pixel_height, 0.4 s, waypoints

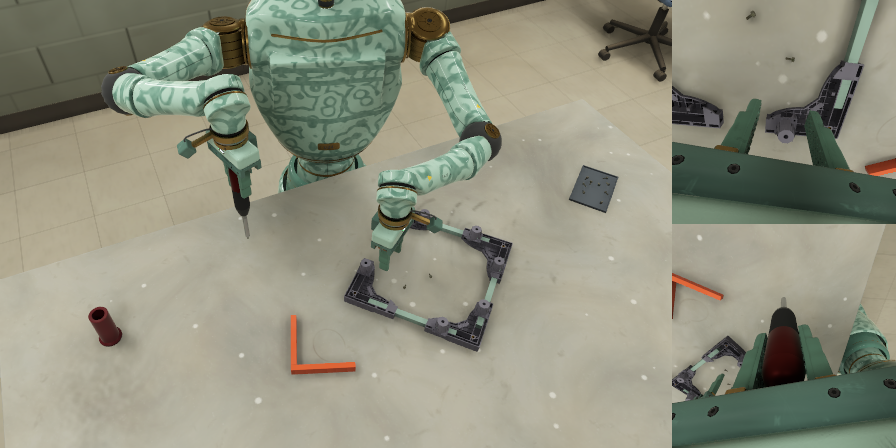R -191 804 808, 0 100 0, -66 0 75, 32. L 122 997 781, 1 100 -1, -51 0 -86, 48. Base. Camera 1086, 0 75 66, 100 0 0

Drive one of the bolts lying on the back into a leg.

R239184283500500500468 L401258089501589500497 B500500500
